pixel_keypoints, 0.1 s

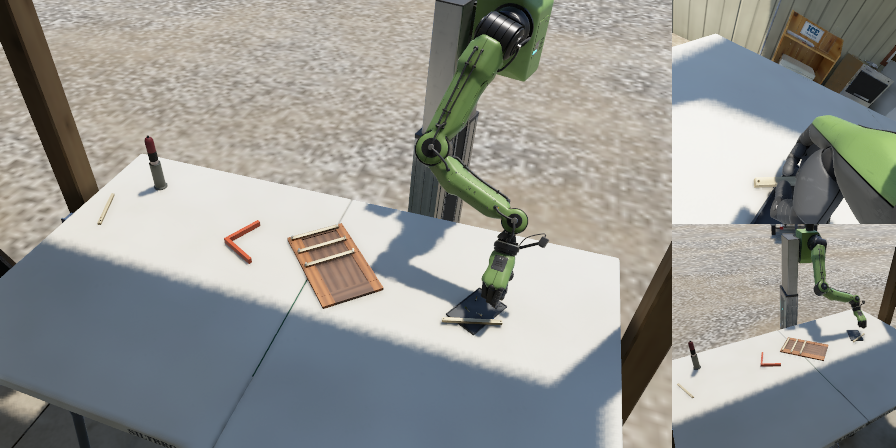R 431 210 1497, 8 82 56, -57 50 -65, 2, tips 18 35 106, 18 59 108, 7 43 74, -10 40 66. Base. Camera 1197, -1 -76 -65

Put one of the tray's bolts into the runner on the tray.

R652557512650609507648612511t500500500i500500500m500500499r500500500 B500500500
